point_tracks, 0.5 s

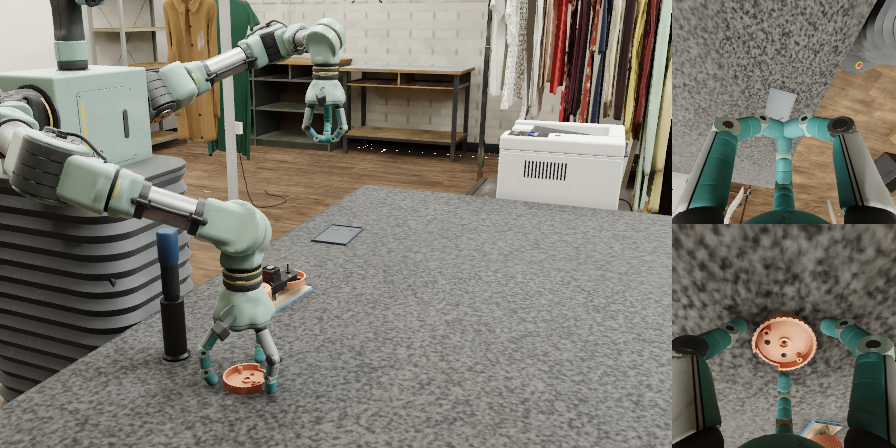R -141 235 1058, 0 95 30, -72 -21 67, 93, tips 0 -55 147, 47 27 147, -47 28 146. L -24 -192 1585, 0 96 29, -91 12 -40, 0, tips 0 5 131, 5 -3 131, -5 -3 131. Base. Camera 555, 0 -96 -30
0: (242.9, 301.4, 1.022)
1: (269.2, 384.1, 1.020)
2: (224.6, 358.8, 1.096)
3: (0.000, -0.055, 0.147)
4: (0.047, 0.027, 0.147)
5: (-0.047, 0.028, 0.146)
10: (324.5, 90.8, 1.550)
11: (320.8, 142.4, 1.581)
12: (328.6, 141.7, 1.589)
13: (0.000, 0.005, 0.131)
14: (0.005, -0.003, 0.131)
15: (-0.005, -0.003, 0.131)
base: (0.000, 0.000, 0.000)

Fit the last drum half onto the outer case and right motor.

0: (243.1, 303.5, 1.023)
1: (268.2, 385.4, 1.023)
2: (225.9, 361.3, 1.095)
3: (0.000, -0.052, 0.147)
4: (0.044, 0.025, 0.147)
5: (-0.043, 0.025, 0.146)
13: (0.000, 0.004, 0.130)
14: (0.001, 0.000, 0.129)
15: (-0.002, -0.001, 0.129)
